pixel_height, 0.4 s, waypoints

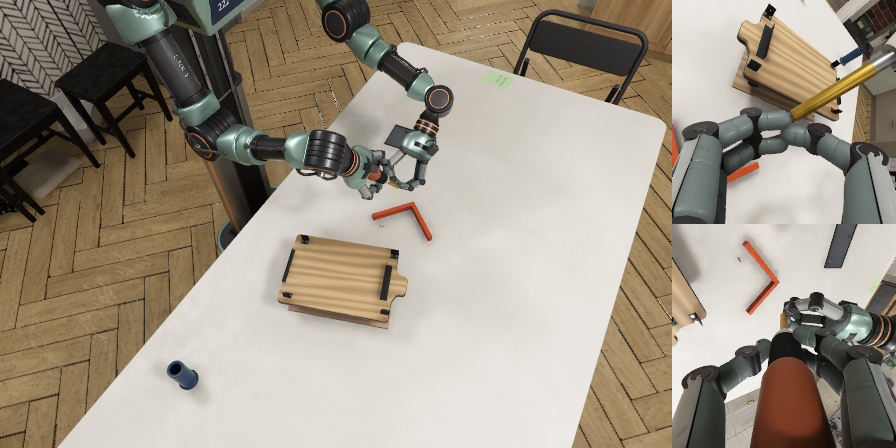R 59 791 655, 47 80 38, 22 -53 82, 18, tips 0 -18 145, 12 16 146, -12 18 146. L 111 893 703, -45 58 -68, -83 -54 8, 0, tips 0 6 128, 12 -3 130, -12 -3 130. Base. Camera 1088, -4 83 56, 100 5 0

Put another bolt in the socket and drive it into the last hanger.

R379177295487477489485t500531484i500479490m500472486 L397187196500500500500t500498499i500502499m500501499 B500500500
